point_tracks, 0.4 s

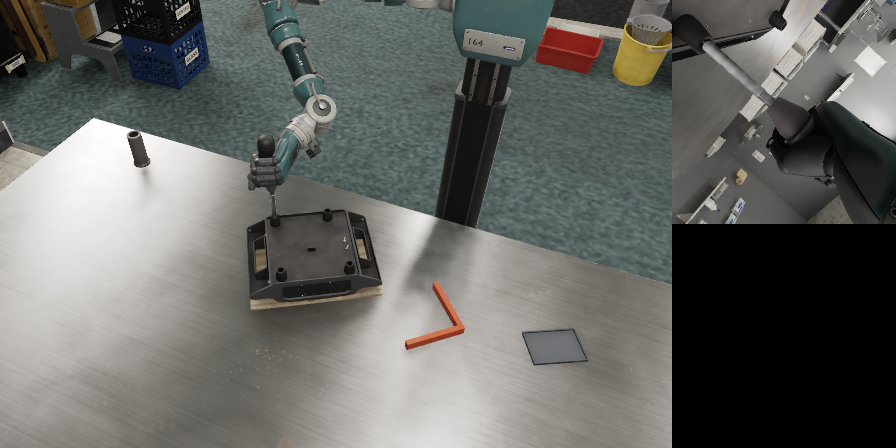R -202 -102 1196, -97 23 -6, 23 84 -50, 0, tips 37 65 102, 19 34 73, 6 33 73, -9 28 70, -21 27 69. Base. Camera 1010, 1 -70 -71
0: (294.9, 162.4, 1.203)
1: (239.4, 171.6, 1.201)
2: (240.7, 179.0, 1.191)
3: (0.037, 0.065, 0.102)
4: (0.019, 0.034, 0.073)
5: (0.006, 0.033, 0.073)
6: (-0.009, 0.028, 0.070)
7: (-0.021, 0.027, 0.069)
base: (0.000, 0.000, 0.000)

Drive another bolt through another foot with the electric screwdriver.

0: (294.9, 164.0, 1.205)
1: (239.6, 173.5, 1.204)
2: (241.0, 180.9, 1.194)
3: (0.034, 0.072, 0.098)
4: (0.022, 0.042, 0.053)
5: (0.005, 0.043, 0.056)
6: (-0.011, 0.040, 0.051)
7: (-0.022, 0.040, 0.048)
